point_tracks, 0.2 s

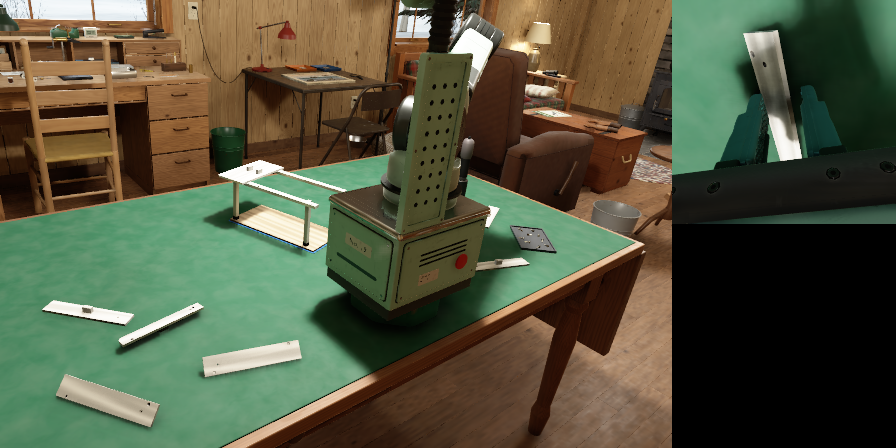R 199 -64 1590, -8 90 42, 91 -11 40, 32. Camera 1392, 8 -90 -42
0: (405.8, 164.1, 1.540)
1: (393.1, 202.6, 1.580)
2: (407.9, 201.0, 1.601)

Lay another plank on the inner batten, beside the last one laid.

0: (405.4, 166.1, 1.542)
1: (392.7, 204.4, 1.583)
2: (407.4, 202.8, 1.604)
